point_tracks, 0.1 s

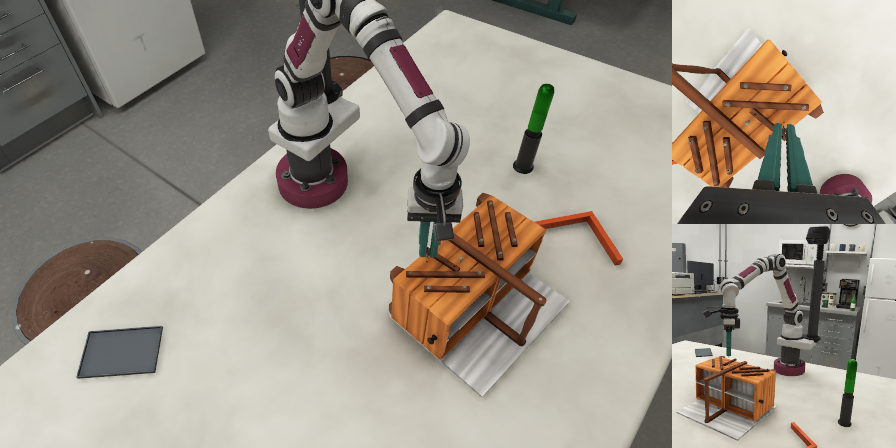R 158 44 896, 6 63 78, -99 -3 10, 6. Camera 921, -6 -63 -78
0: (433.5, 202.7, 0.802)
1: (435.0, 248.9, 0.894)
2: (419.6, 248.4, 0.897)

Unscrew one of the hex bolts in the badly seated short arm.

0: (431.9, 199.7, 0.806)
1: (433.2, 246.1, 0.898)
2: (418.6, 245.5, 0.901)
